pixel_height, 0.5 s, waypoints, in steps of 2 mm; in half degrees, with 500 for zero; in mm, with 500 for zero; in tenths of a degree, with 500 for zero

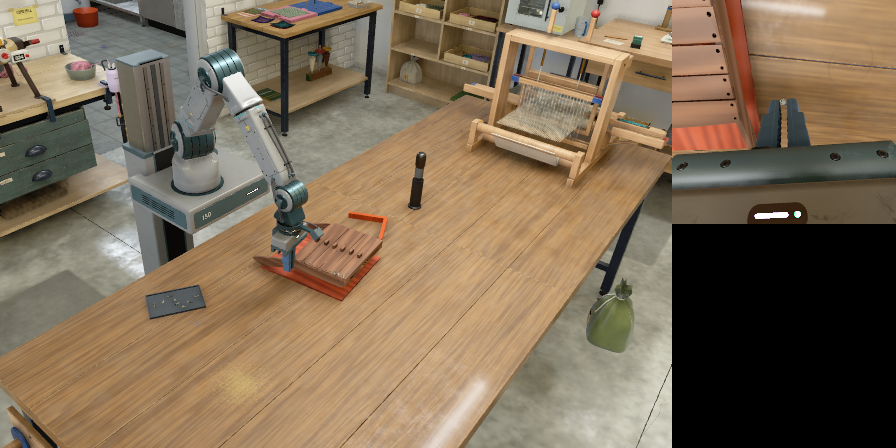R -85 1009 1303, -2 100 1, -47 0 -88, 6. Base. Camera 1863, 2 55 83, 100 -4 0

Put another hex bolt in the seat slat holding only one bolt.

R319259437483504468494 B500500500
